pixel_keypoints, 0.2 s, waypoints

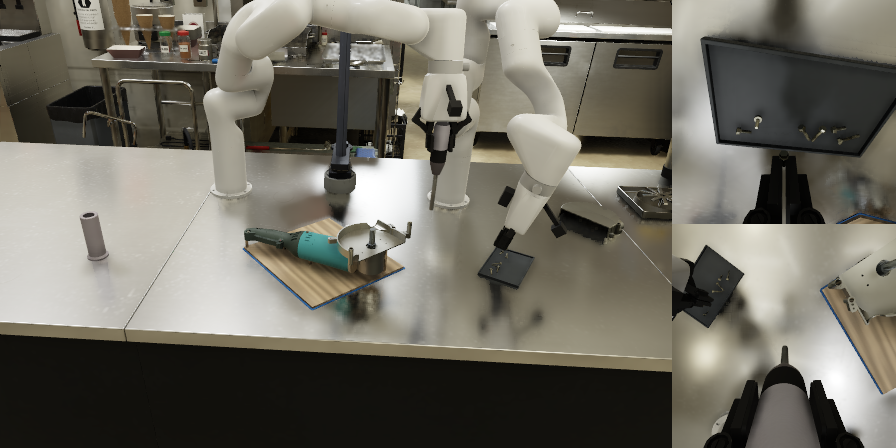R 241 -192 1181, 0 95 31, -100 2 -8, 38. L 401 35 1221, -28 78 55, -40 43 -81, 2. Camera 674, 3 -88 -48

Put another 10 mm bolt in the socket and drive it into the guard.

R606294500607374498598374501 L691459500660518504663514499
